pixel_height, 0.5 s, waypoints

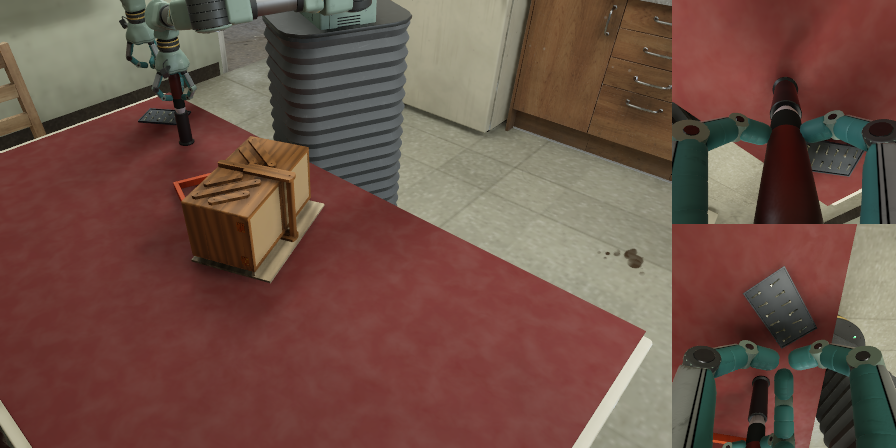R -586 653 1662, 1 99 10, 94 -5 34, 11, tips 0 -14 132, 12 7 133, -12 7 133. L -469 690 1505, 0 100 0, -85 0 -52, 28, tips 0 24 131, 18 -10 130, -18 -10 130. Base. Camera 835, 0 61 79, 100 1 0

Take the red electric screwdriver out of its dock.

R150066182500500500501t500500500i500500500m500500500 L175083191500500500485t500487493i480511485m519511486 B500500500
